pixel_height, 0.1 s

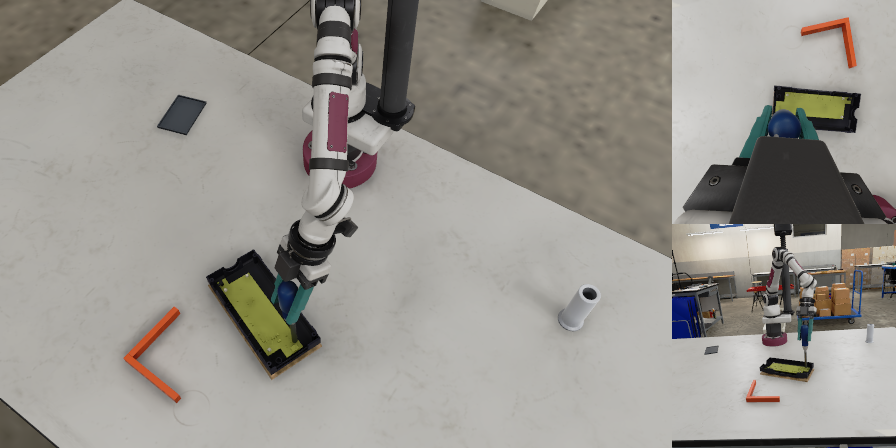R -84 903 453, -30 93 -21, -58 0 81, 35. Camera 1086, 0 83 56, 100 0 0

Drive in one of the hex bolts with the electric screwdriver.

R284306181499500501466
